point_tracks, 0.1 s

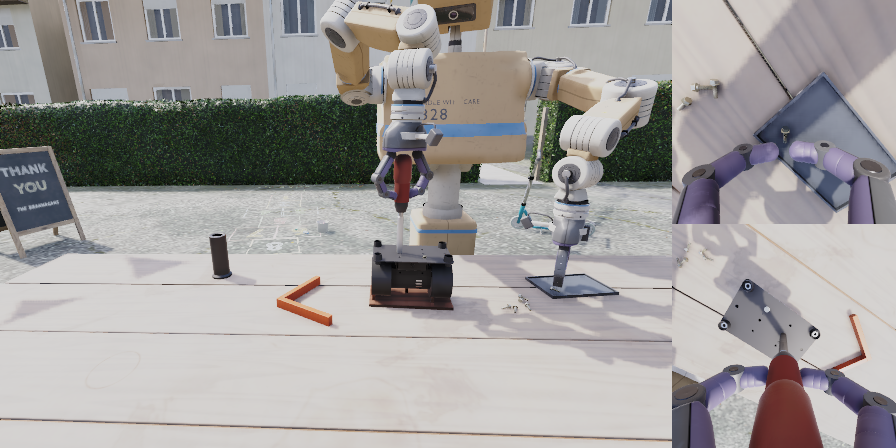R 128 -46 692, -2 96 29, -90 11 -42, 24, tips 0 -20 129, 0 20 129. L 471 127 752, 0 97 26, 58 -21 79, 9, tips 0 13 130, 0 -12 131. Base. Camera 366, -2 -96 -28
0: (404.8, 136.0, 0.657)
1: (409.5, 198.4, 0.701)
2: (391.1, 200.3, 0.683)
3: (0.000, -0.020, 0.129)
4: (0.000, 0.020, 0.129)
10: (566.6, 228.5, 0.721)
11: (557.7, 280.7, 0.763)
12: (556.6, 285.4, 0.740)
13: (0.000, 0.013, 0.130)
14: (0.000, -0.012, 0.131)
base: (0.000, 0.000, 0.000)

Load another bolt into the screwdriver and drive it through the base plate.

0: (405.2, 127.6, 0.653)
1: (406.6, 191.1, 0.694)
2: (394.5, 192.2, 0.682)
3: (0.000, -0.007, 0.123)
4: (0.000, -0.003, 0.117)
10: (567.6, 232.6, 0.727)
11: (558.8, 285.1, 0.765)
12: (556.8, 289.2, 0.744)
